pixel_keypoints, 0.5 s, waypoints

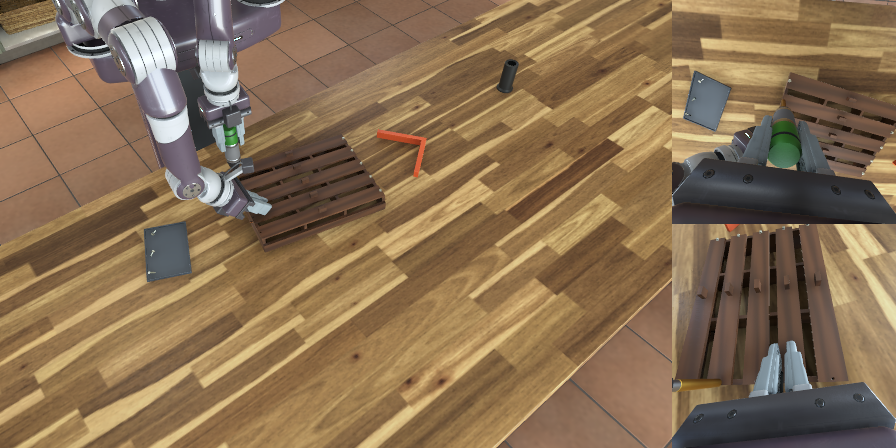R -168 -42 1274, 57 21 80, 52 66 -54, 10. L -231 -182 1218, -4 61 79, 85 -40 34, 33. Base. Camera 1022, 1 -63 -77

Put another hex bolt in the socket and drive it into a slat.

R389453503423465505430481502 L386305494397368489389373499 B500500500
